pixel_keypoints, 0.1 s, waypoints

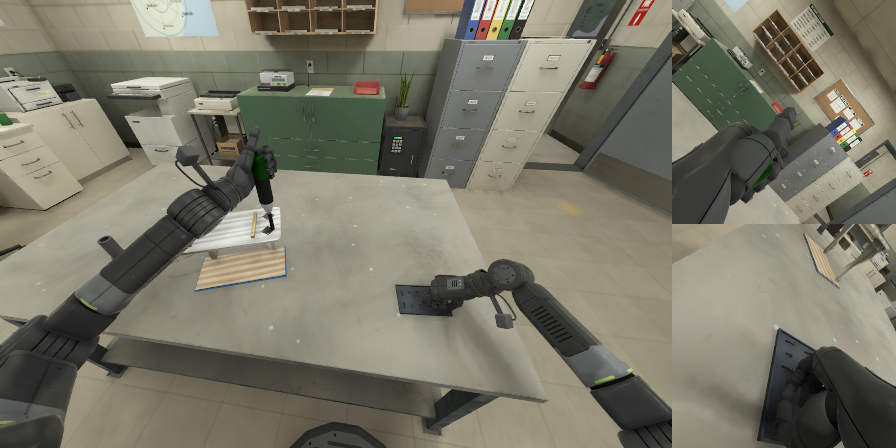R 295 246 656, 3 71 70, -95 -19 23, 0, tips 17 40 105, 19 54 107, 7 45 65, -10 42 58, -22 41 53. L -123 -157 524, 90 -32 30, 43 64 -64, 0, tips 66 -95 79, 21 -45 81, 5 -42 80, -11 -39 78, -29 -48 79. Base. Head 7 38. Camera 1378, -1 -76 -65

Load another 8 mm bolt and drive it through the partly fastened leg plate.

R612592500603625499593621502t501501500i500498499m500499502r500500501l500500500 L395421513449405505446398514t498499500i501499496m501499494r500500496l500501498 B500500500 E502500
